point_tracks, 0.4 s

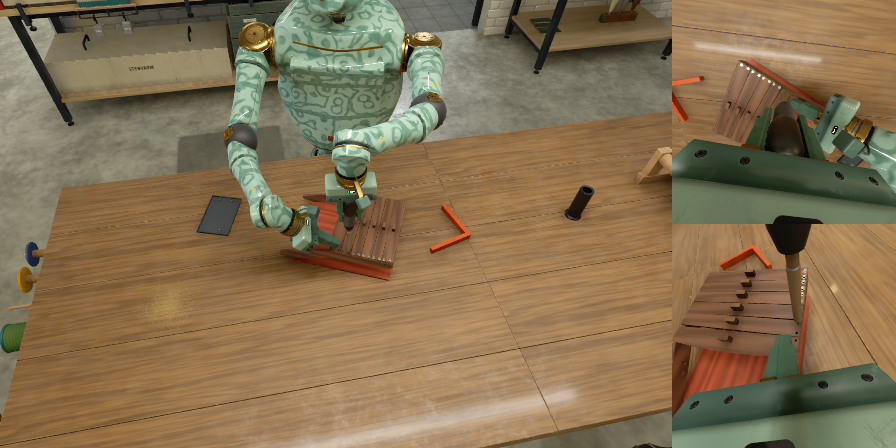R -5 49 1234, 77 37 52, 7 76 -64, 0. L 32 -21 1114, 0 64 77, -100 5 -4, 34. Base. Camera 1068, 0 -64 -77
0: (296.3, 224.7, 1.171)
1: (332.8, 238.5, 1.240)
2: (333.3, 244.5, 1.227)
10: (349.7, 178.5, 1.022)
11: (337.2, 214.8, 1.113)
12: (359.8, 213.6, 1.116)
base: (0.000, 0.000, 0.000)

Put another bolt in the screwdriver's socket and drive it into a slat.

0: (296.4, 225.0, 1.171)
1: (332.7, 238.3, 1.242)
2: (333.3, 245.4, 1.227)
10: (350.7, 178.2, 1.024)
11: (345.1, 214.2, 1.115)
12: (353.5, 213.8, 1.116)
